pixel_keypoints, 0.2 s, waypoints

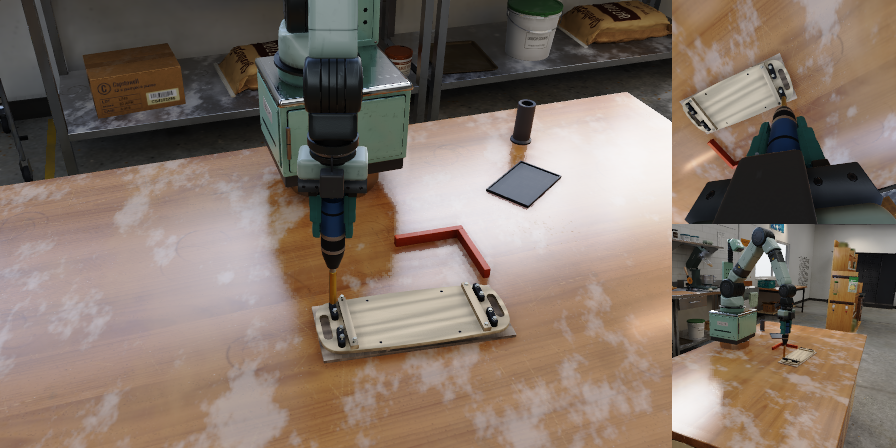R -5 3 1006, 0 81 58, -100 -2 3, 36. Camera 1541, 0 -81 -59

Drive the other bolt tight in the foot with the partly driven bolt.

R497400503512505503480504502
